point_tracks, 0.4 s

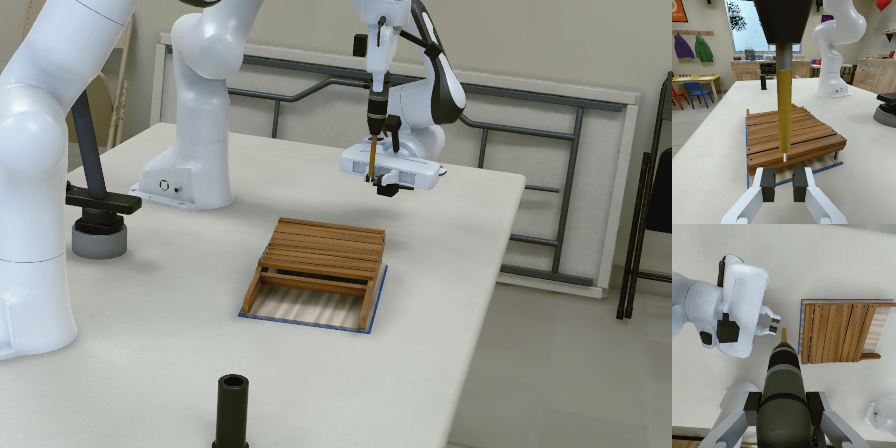R 80 -262 1960, -7 94 34, -14 33 -93, 37. L 78 -88 2050, -44 34 -83, -90 -21 39, 14. Camera 751, 8 -94 -34
0: (384.4, 15.1, 1.919)
1: (380.2, 77.4, 1.986)
2: (377.1, 83.8, 1.934)
10: (399.7, 159.3, 2.149)
11: (367.2, 175.5, 2.056)
12: (383.5, 179.0, 2.043)

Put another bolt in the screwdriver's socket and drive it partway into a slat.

0: (349.6, 22.1, 1.893)
1: (345.1, 87.0, 1.944)
2: (343.6, 89.5, 1.924)
10: (406.6, 148.9, 2.202)
11: (376.0, 175.1, 2.120)
12: (388.8, 172.6, 2.103)
